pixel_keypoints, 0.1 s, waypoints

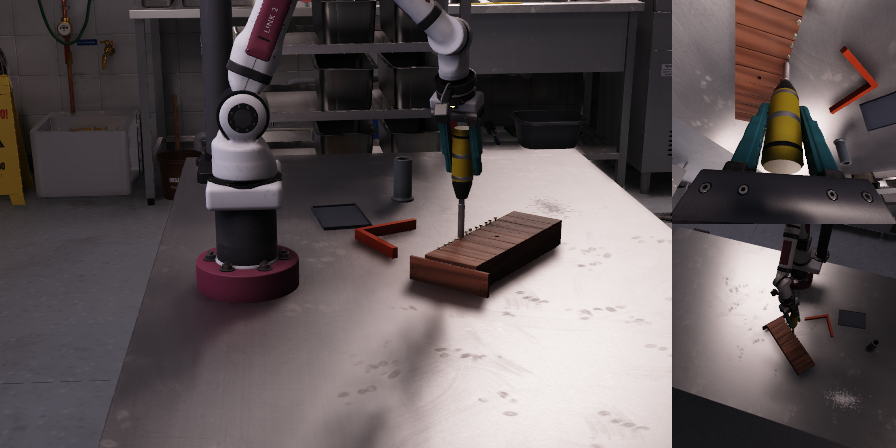R 218 -99 1783, 16 81 57, -89 -13 43, 37. Camera 621, -1 -95 -30

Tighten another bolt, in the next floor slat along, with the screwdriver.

R619323501639417502613412500
